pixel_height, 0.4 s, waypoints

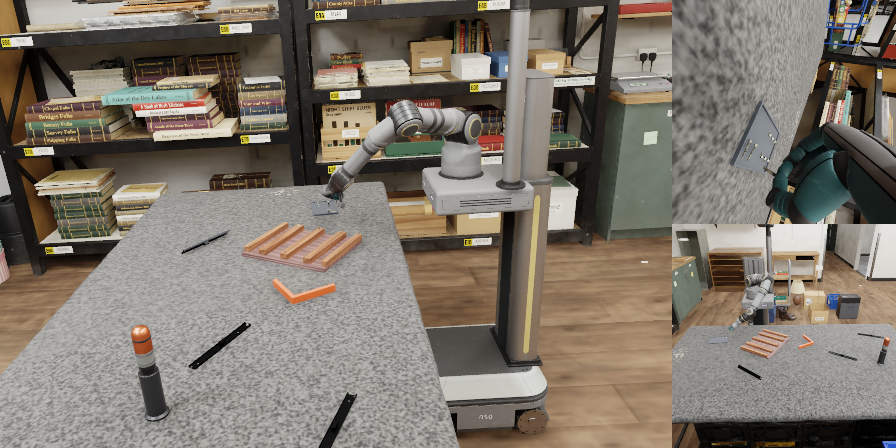R -33 673 1991, 38 64 66, -87 0 50, 0, tips 15 33 90, 16 44 91, 6 37 58. Base. Camera 743, -2 36 93, 100 6 0

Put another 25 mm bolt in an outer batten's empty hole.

R337198070t501501500i500499499m500500500 B503515500
